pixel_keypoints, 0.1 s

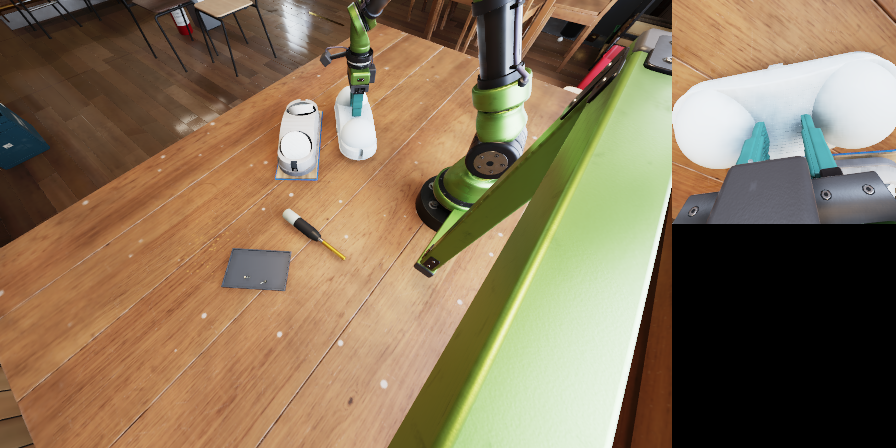R 61 -364 698, 1 48 88, 8 88 -48, 38. Camera 527, 0 -47 -88

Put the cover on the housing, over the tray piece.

R522264507517316510520338501
